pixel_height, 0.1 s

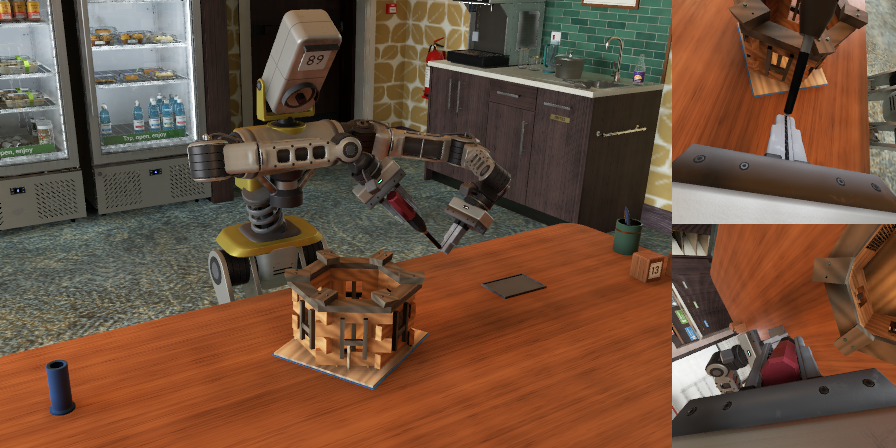R 166 528 1542, 67 73 13, -70 68 -20, 30. L 274 650 1626, -57 75 -32, -54 -6 84, 2. Base. Camera 827, 0 34 94, 100 -1 0

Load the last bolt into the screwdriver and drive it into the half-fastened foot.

R405210298509511506470 L444247177499499500499
